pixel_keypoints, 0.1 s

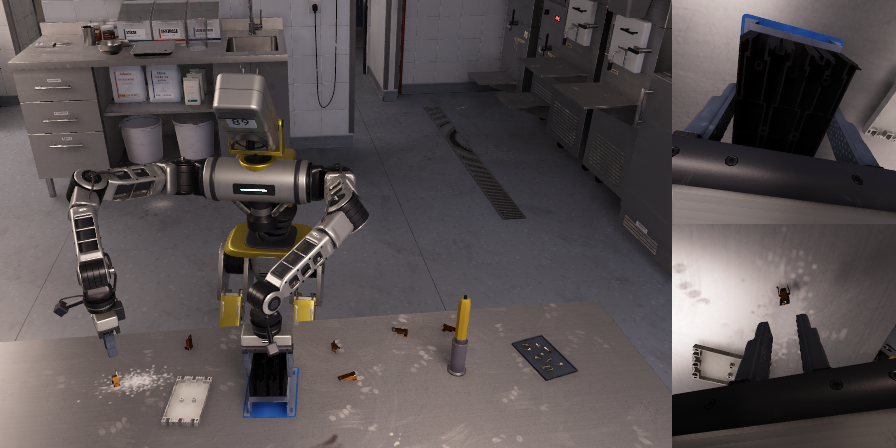R -534 293 1498, 1 87 49, -49 -42 76, 26. L -155 341 1469, 0 87 49, -100 0 -2, 83. Base. Camera 1864, 0 -87 -49

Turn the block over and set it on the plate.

L431659502414720503454720503 B500500500
